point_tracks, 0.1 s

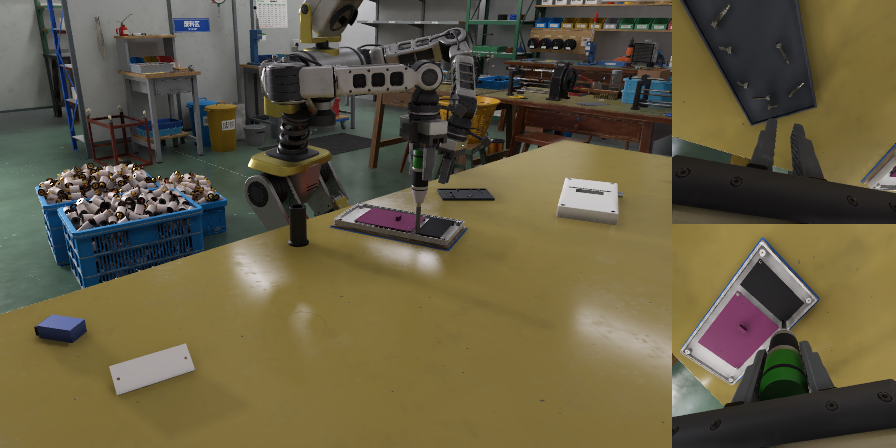R 189 -116 1207, 0 94 35, 47 31 -83, 37. L 312 -131 1562, -20 92 33, -49 20 -85, 18. Base. Camera 490, 0 -93 -36
0: (422.5, 117.1, 1.165)
1: (412.1, 168.3, 1.231)
2: (427.4, 174.1, 1.184)
10: (454.5, 137.3, 1.523)
11: (440.9, 178.6, 1.546)
12: (445.1, 177.0, 1.579)
base: (0.000, 0.000, 0.000)

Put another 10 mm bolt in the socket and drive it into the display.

0: (422.5, 119.4, 1.167)
1: (413.4, 170.8, 1.229)
2: (425.9, 175.8, 1.190)
10: (452.2, 138.4, 1.526)
11: (442.7, 180.5, 1.551)
12: (445.2, 177.7, 1.585)
